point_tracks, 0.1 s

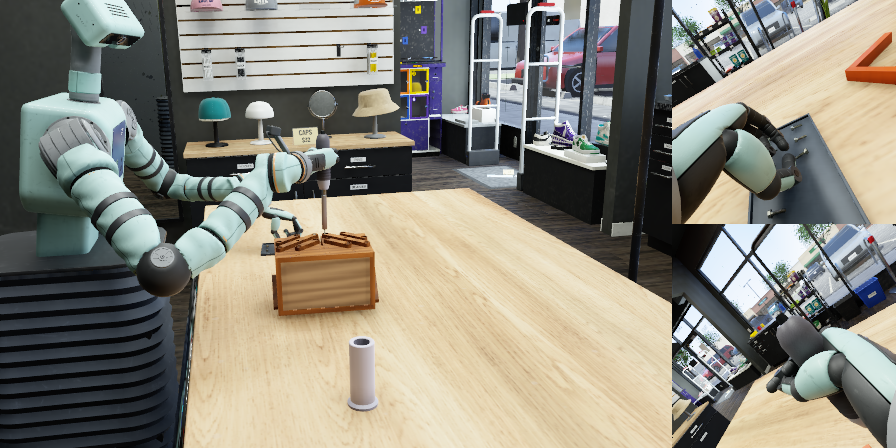R -30 -158 1426, -3 -25 97, 100 -4 2, 0, tips 11 45 98, 17 27 97, 5 35 64. L -125 54 1775, 23 97 -5, -96 22 -17, 0, tips 14 -30 91, 16 -49 92, 5 -37 63. Base. Camera 543, -3 -96 -27
0: (322.1, 159.1, 1.310)
1: (316.8, 151.0, 1.426)
2: (325.9, 150.7, 1.426)
3: (0.011, 0.045, 0.098)
4: (0.017, 0.027, 0.097)
5: (0.005, 0.035, 0.064)
10: (279.5, 200.0, 1.781)
11: (285.6, 243.6, 1.773)
12: (292.9, 242.0, 1.777)
13: (0.014, -0.030, 0.091)
14: (0.016, -0.049, 0.092)
15: (0.005, -0.037, 0.063)
base: (0.000, 0.000, 0.000)

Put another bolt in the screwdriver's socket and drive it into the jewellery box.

0: (322.1, 160.3, 1.310)
1: (316.7, 152.4, 1.426)
2: (325.8, 152.0, 1.426)
3: (0.020, 0.058, 0.092)
4: (0.020, 0.016, 0.089)
5: (0.005, 0.036, 0.062)
10: (279.4, 200.0, 1.781)
11: (285.6, 243.6, 1.773)
12: (292.8, 242.0, 1.777)
13: (0.015, -0.030, 0.090)
14: (0.015, -0.048, 0.092)
